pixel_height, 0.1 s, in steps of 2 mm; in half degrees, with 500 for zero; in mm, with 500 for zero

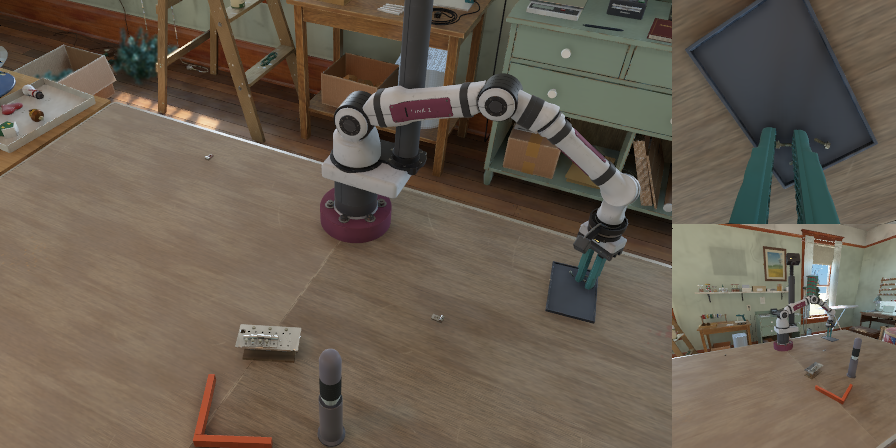R 521 940 870, 0 100 0, -55 0 83, 14. Camera 1718, -1 67 75, 100 1 0

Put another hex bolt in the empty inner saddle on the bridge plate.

R584275395500511500498
